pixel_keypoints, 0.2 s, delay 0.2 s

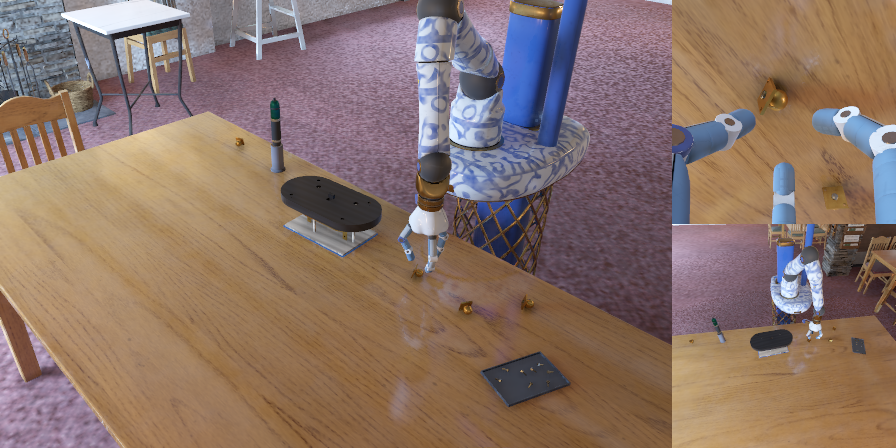R 214 84 1479, 0 84 54, 92 21 -32, 50, tips 0 -33 147, 28 16 147, -28 17 147. Base. Camera 933, 0 -84 -54

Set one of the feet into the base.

R596494507584553504602560509t500511498i487492496m513492496
